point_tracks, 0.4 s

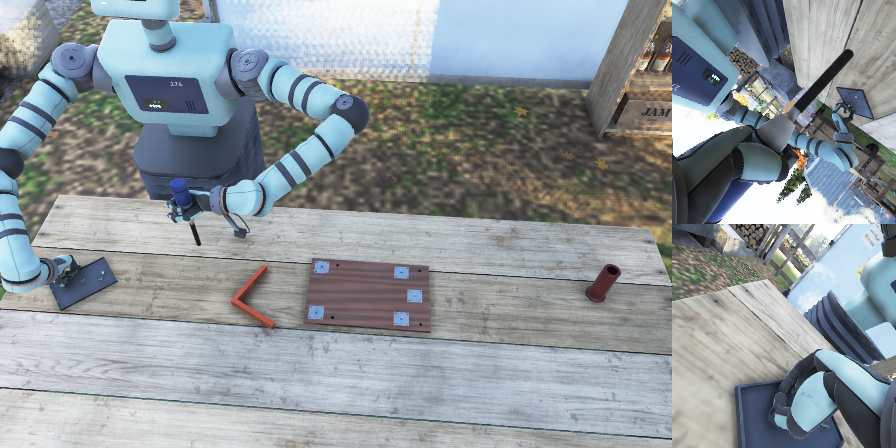R -692 145 1363, 0 63 78, 24 -75 61, 0, tips 15 31 90, 16 47 92, 5 37 62. L -378 -16 1151, -82 48 -31, 56 56 -61, 0, tips 30 -55 86, 16 -30 60, 5 -28 60. Base. Camera 1905, 0 -64 -77
0: (50.7, 251.4, 1.270)
1: (68.1, 281.6, 1.357)
2: (72.3, 275.3, 1.369)
3: (0.015, 0.031, 0.090)
4: (0.016, 0.047, 0.092)
5: (0.005, 0.037, 0.062)
10: (212.2, 190.5, 1.188)
11: (165.3, 218.3, 1.145)
12: (162.1, 213.3, 1.157)
13: (0.030, -0.055, 0.086)
14: (0.016, -0.030, 0.060)
15: (0.005, -0.028, 0.060)
base: (0.000, 0.000, 0.000)

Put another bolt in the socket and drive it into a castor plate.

0: (50.6, 251.8, 1.271)
1: (67.9, 282.0, 1.358)
2: (72.1, 275.8, 1.370)
3: (0.015, 0.036, 0.090)
4: (0.017, 0.042, 0.092)
5: (0.005, 0.036, 0.062)
10: (212.0, 190.3, 1.187)
11: (165.1, 218.3, 1.145)
12: (161.9, 213.2, 1.157)
13: (0.028, -0.063, 0.081)
14: (0.017, -0.037, 0.044)
15: (0.005, -0.037, 0.048)
